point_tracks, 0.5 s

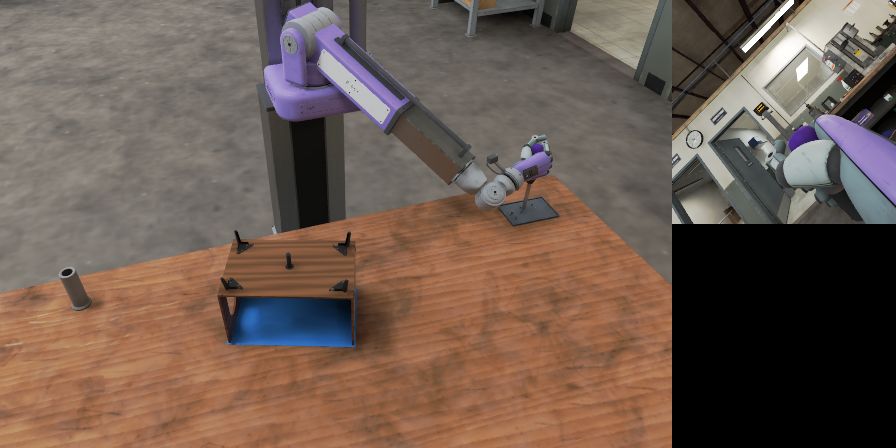R 563 -230 1547, 30 -71 64, 88 -5 -47, 0, tips 36 65 102, 19 31 74, 6 29 74, -8 26 69, -20 27 69. Base. Camera 1031, -3 -77 -64
0: (534.5, 168.1, 1.470)
1: (534.0, 140.5, 1.551)
2: (541.5, 139.7, 1.542)
3: (0.036, 0.065, 0.102)
4: (0.019, 0.031, 0.074)
5: (0.006, 0.029, 0.074)
6: (-0.008, 0.026, 0.069)
7: (-0.020, 0.027, 0.069)
base: (0.000, 0.000, 0.000)

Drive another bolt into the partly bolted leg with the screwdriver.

0: (527.7, 167.6, 1.473)
1: (522.2, 139.8, 1.556)
2: (529.7, 138.5, 1.549)
3: (0.034, 0.069, 0.100)
4: (0.020, 0.030, 0.066)
5: (0.006, 0.029, 0.073)
6: (-0.008, 0.029, 0.053)
7: (-0.016, 0.028, 0.054)
